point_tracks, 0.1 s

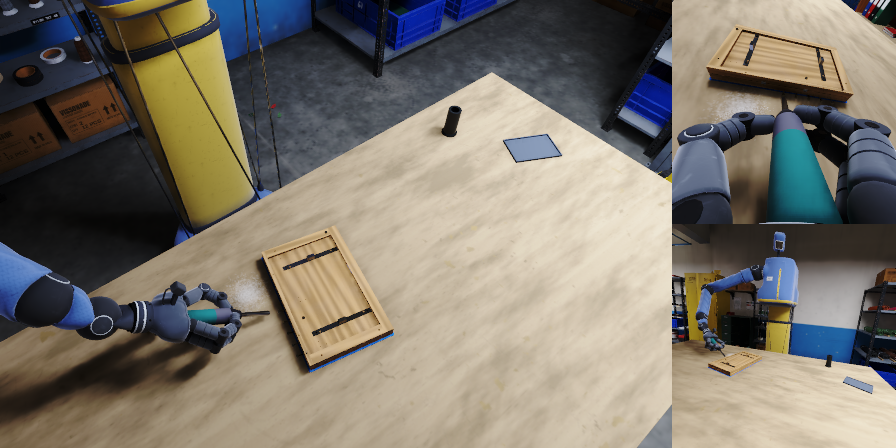R -221 195 963, 77 10 62, 43 64 -64, 17, tips 0 -20 157, 15 20 159, -15 19 159. Base. Camera 954, 1 -60 -80
0: (176.9, 315.1, 0.888)
1: (229.9, 307.1, 0.975)
2: (234.9, 320.4, 0.951)
3: (0.000, -0.020, 0.157)
4: (0.015, 0.020, 0.159)
5: (-0.015, 0.019, 0.159)
base: (0.000, 0.000, 0.000)

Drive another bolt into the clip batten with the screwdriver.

0: (177.8, 315.2, 0.900)
1: (231.8, 310.4, 0.980)
2: (234.5, 318.6, 0.965)
3: (0.000, -0.007, 0.149)
4: (0.015, 0.009, 0.155)
5: (-0.015, 0.007, 0.152)
